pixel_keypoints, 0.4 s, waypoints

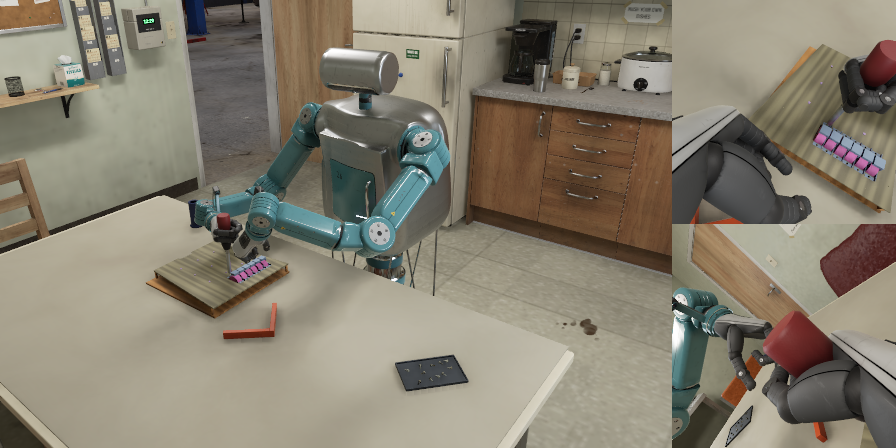R -257 29 1633, 94 13 -31, -33 49 -81, 0, tips 34 65 103, 20 38 67, 5 38 66. L -206 75 1538, 30 31 90, 84 -54 -9, 14, tips 15 -26 124, 15 -68 125, 7 -44 74. Base. Camera 899, -3 -90 -43

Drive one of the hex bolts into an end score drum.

R373506501411512501408517501t499503497i501509490m500508493 L403521500427536500418544500t500500500i500500500m500500500
